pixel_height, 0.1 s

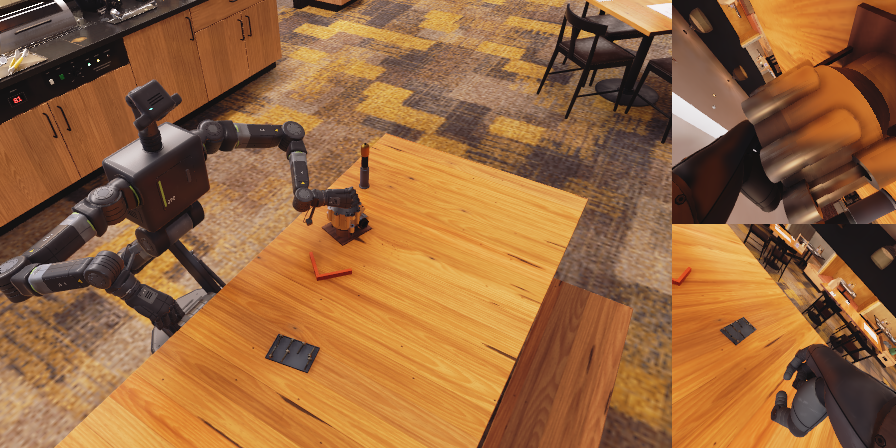R -466 1079 808, 0 100 0, 98 0 -22, 8, tips 18 31 106, 18 64 108, 7 44 74, -10 40 66, -21 39 60. L 46 1231 1517, 53 21 82, -84 -2 54, 0, tips 18 -37 106, 19 -53 108, 7 -45 63, -10 -43 56, -22 -42 51. Base. Camera 1383, -1 67 74, 100 2 0

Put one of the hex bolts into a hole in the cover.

R166320304500500500501t500500500i500500500m500500499r500500500l500500500 L353193152500500500501t500501500i500497500m500500500r500500500l500500500 B500500500
